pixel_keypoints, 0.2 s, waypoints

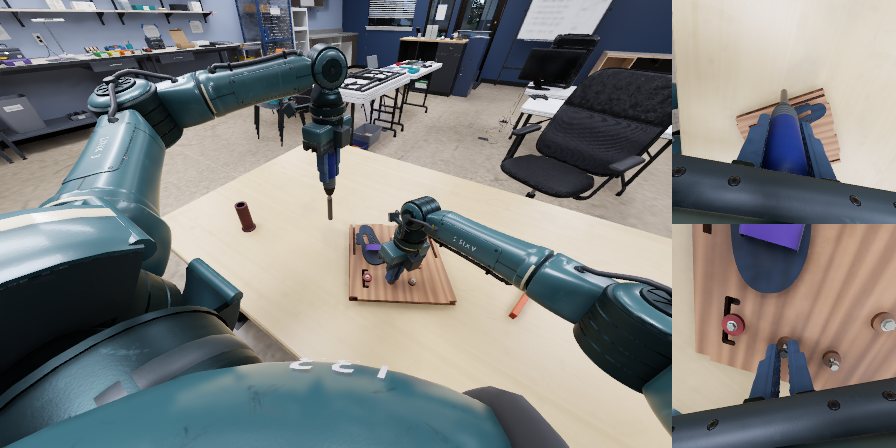R 148 136 587, -10 76 65, 90 -21 38, 10. L -16 -119 530, 1 73 68, 57 -56 60, 32. Base. Head 35 43. Camera 546, 0 -73 -68

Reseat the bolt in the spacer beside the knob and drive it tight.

R569529504552578507558575500 L492345499495421482490426518 B500500500 E499500
